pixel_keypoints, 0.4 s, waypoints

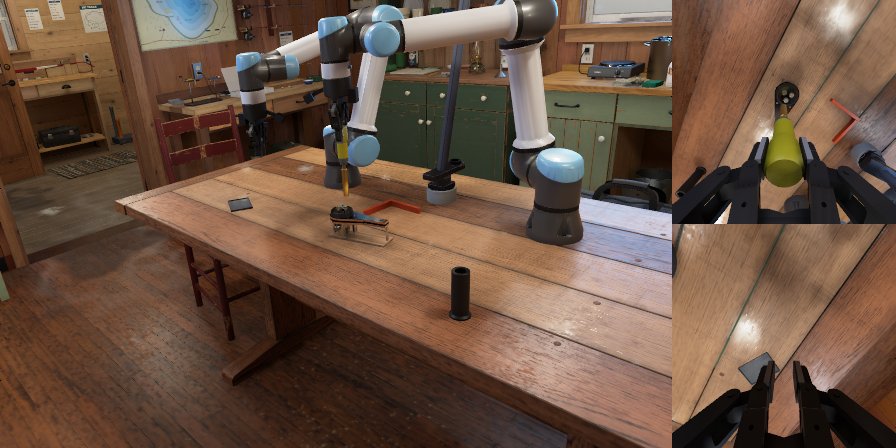R -247 -245 1716, 8 92 38, -24 39 -89, 21. L 14 -252 1455, 9 92 38, 26 -39 88, 34. Camera 641, -8 -92 -38

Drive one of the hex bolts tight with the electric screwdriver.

R419332500426384500421389500 L499309511505371507501376515
